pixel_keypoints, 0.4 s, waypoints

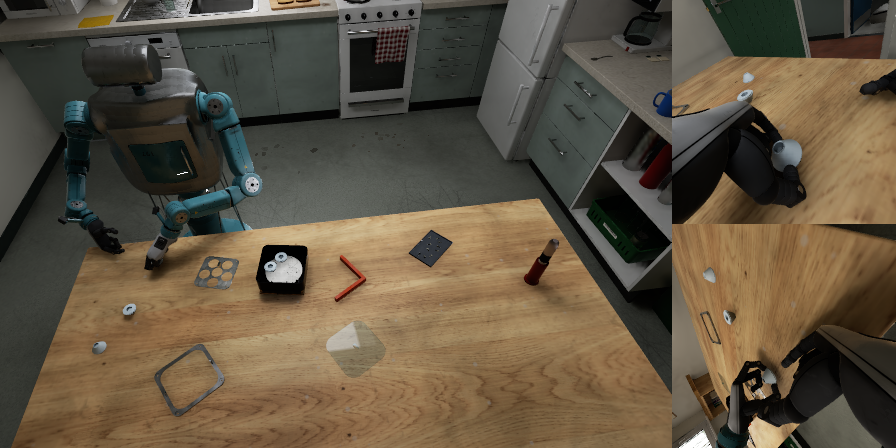R -788 63 1403, 92 5 -39, 11 91 39, 39, tips 15 10 125, 15 83 126, 7 44 74. L -652 137 1418, -31 55 77, 31 -71 63, 21, tips 16 -22 107, 17 -72 107, 6 -45 63. Base. Camera 1902, -3 -67 -75

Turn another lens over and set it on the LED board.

R260521500280512499287537502t500500500i500500500m500500501 L327532496321546489318554495t500491498i501507498m500500500 B500500500
